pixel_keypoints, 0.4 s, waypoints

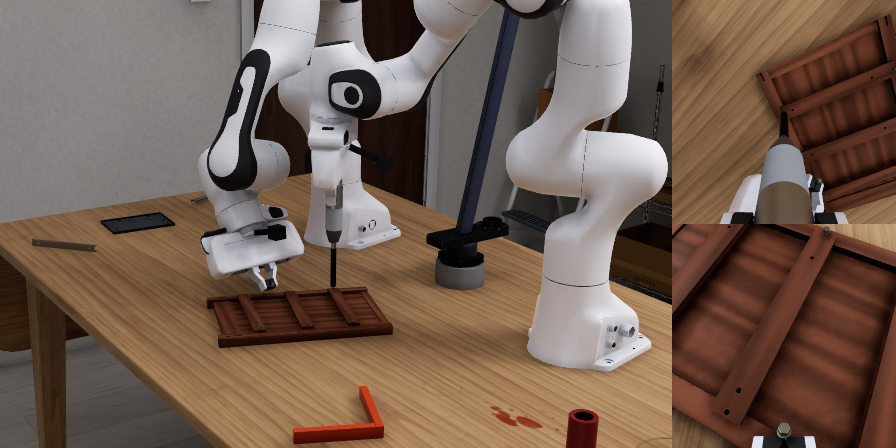R -129 112 2028, 39 89 -23, -77 18 -61, 2. L -4 -54 1998, 0 95 31, -18 30 -94, 32. Camera 774, 2 -95 -31

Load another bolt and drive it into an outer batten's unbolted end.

R408502500435585499428588501 L498366500496462507499458492
